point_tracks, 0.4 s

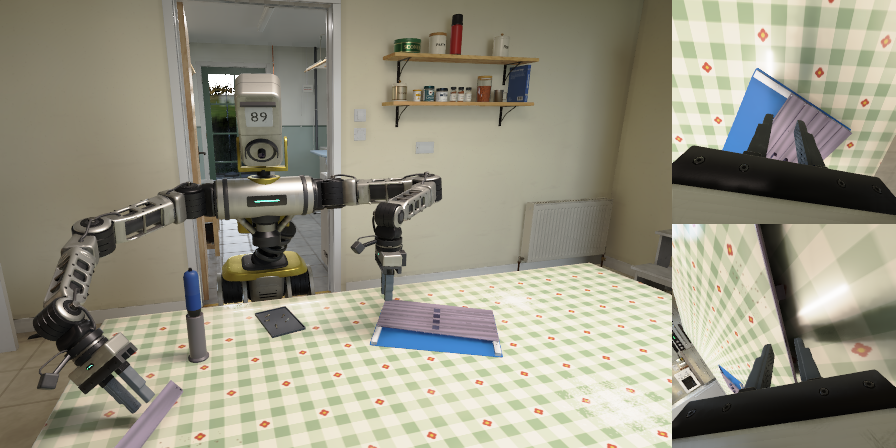R -367 329 764, 64 76 11, -75 61 25, 30. L 133 180 1069, 0 97 25, -8 -25 97, 31. Base. Camera 554, 0 -97 -25
0: (93.1, 352.7, 0.750)
1: (147.3, 392.3, 0.758)
2: (130.5, 405.5, 0.770)
10: (387.2, 248.0, 1.039)
11: (383.8, 287.9, 1.093)
12: (387.8, 295.8, 1.045)
base: (0.000, 0.000, 0.000)

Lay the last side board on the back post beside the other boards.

0: (93.8, 353.9, 0.749)
1: (147.0, 394.2, 0.757)
2: (131.9, 406.0, 0.769)
10: (387.1, 248.1, 1.039)
11: (383.7, 288.0, 1.093)
12: (387.7, 295.9, 1.044)
